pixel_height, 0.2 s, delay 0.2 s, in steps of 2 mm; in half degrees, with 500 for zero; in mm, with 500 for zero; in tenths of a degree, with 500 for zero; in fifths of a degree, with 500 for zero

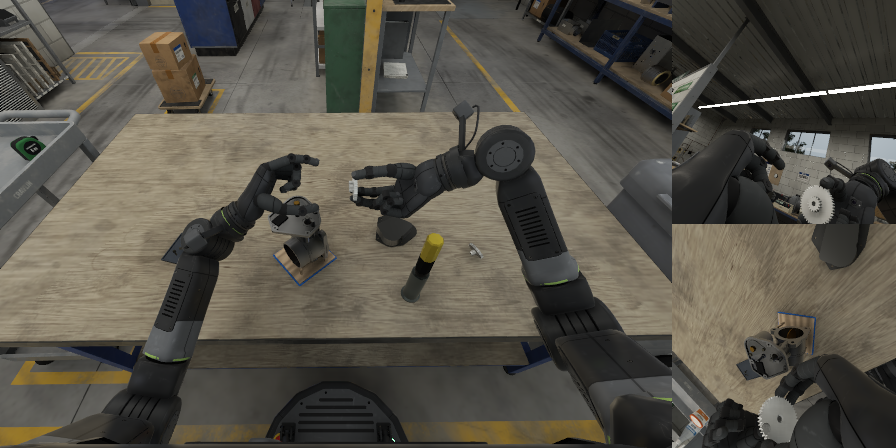R 40 333 356, -100 1 -1, 0 97 23, 44, tips 15 16 124, 24 74 125, 7 75 125, -10 43 56, -22 42 51. L -43 331 356, 100 1 0, -1 72 -70, 43, tips 16 -7 124, 15 -86 125, 6 -44 74, -10 -40 66, -21 -39 60. Base. Head 0 50. Camera 1410, 0 78 63, 100 0 0

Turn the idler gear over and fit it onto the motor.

R341185538500501500485t501515498i499493499m500493498r499500501l500500500 L311184540500500500499t500500500i500500500m500500500r500500500l500500500 B500500500
